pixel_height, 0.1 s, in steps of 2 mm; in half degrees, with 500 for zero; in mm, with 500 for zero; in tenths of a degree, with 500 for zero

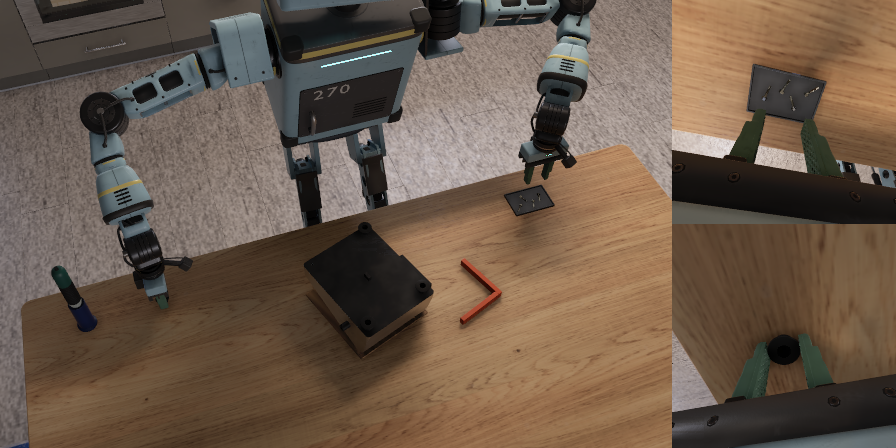R -467 1523 976, 0 100 -1, 31 -1 -95, 33. L 493 1440 1283, 0 100 0, -95 0 -30, 40. Base. Camera 2300, -2 79 62, 100 2 0

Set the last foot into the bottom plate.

R161296389500500500467 L535176430500500500500
